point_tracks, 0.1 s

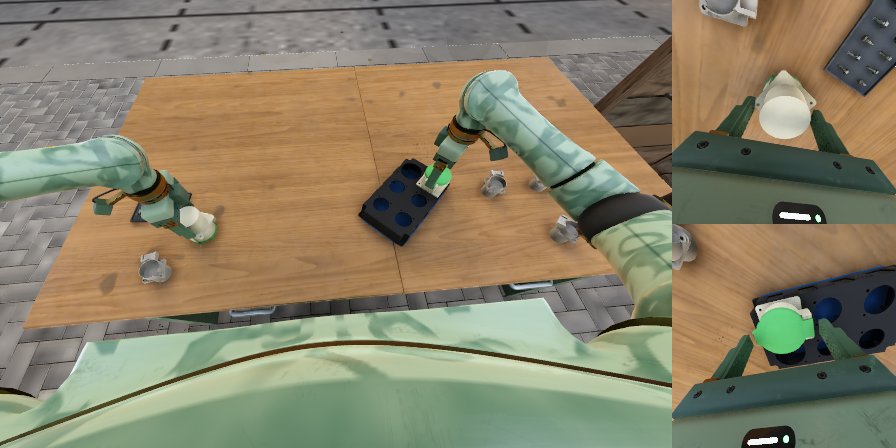R 277 -140 598, 0 46 89, -65 68 -35, 93. L -370 -11 561, 0 45 89, -31 -85 43, 77. Base. Camera 570, 0 -45 -89
0: (461.4, 134.1, 0.491)
1: (448.9, 158.4, 0.617)
2: (428.3, 183.6, 0.578)
10: (152.7, 190.8, 0.454)
11: (186.8, 202.8, 0.582)
12: (188.0, 235.5, 0.540)
base: (0.000, 0.000, 0.000)

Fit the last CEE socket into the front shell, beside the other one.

0: (462.5, 131.9, 0.486)
1: (449.7, 156.8, 0.613)
2: (429.1, 182.1, 0.574)
10: (154.6, 192.3, 0.459)
11: (188.0, 203.8, 0.587)
12: (189.4, 236.2, 0.545)
